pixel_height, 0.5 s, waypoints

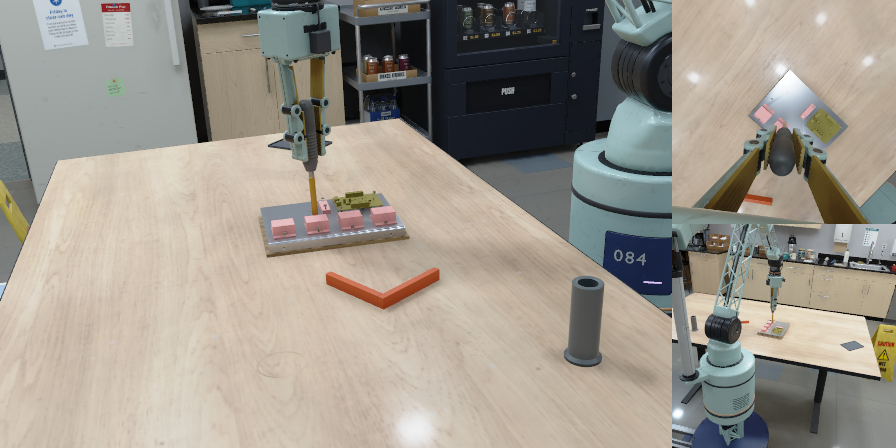R -74 368 1290, -1 100 0, 71 0 70, 31. Base. Camera 550, -2 38 93, 100 6 0

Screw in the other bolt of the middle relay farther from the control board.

R307131207500500500470 B500500500
